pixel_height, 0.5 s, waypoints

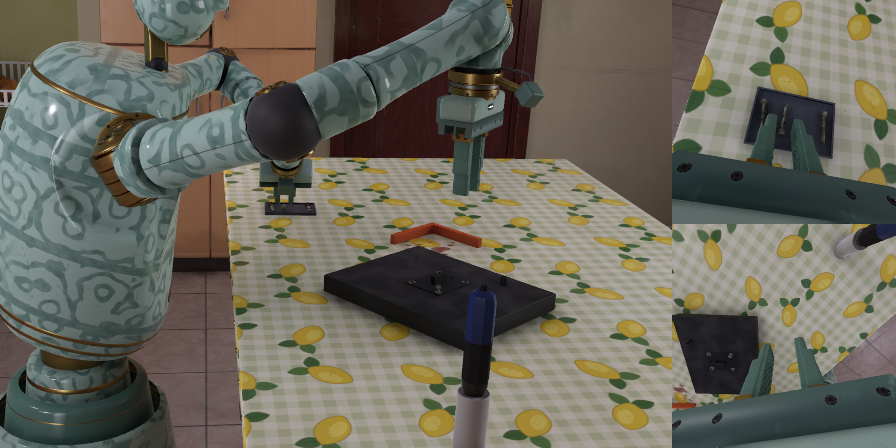R 188 324 1197, 0 100 0, -51 0 -86, 26. L -91 582 1968, -5 76 65, 100 0 7, 19. Base. Camera 617, 1 31 95, 100 -4 0

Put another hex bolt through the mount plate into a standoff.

R466182293 L283202019503500500495
